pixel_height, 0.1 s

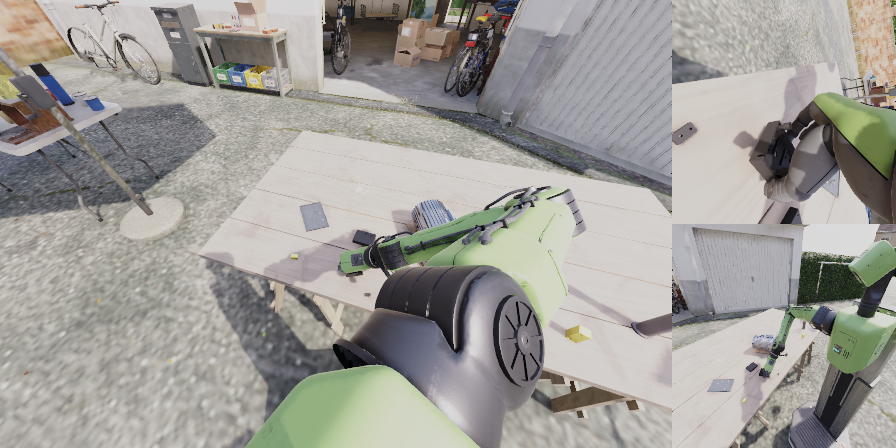R 58 664 380, 7 86 50, -99 13 -7, 35, tips 15 13 124, 15 80 125, 6 45 63, -10 42 56. Base. Head -48 50. Camera 711, 0 77 64, 100 0 0

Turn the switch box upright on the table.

R352265040499498504485t500509499i501492499m500500501 B500500500 E500500
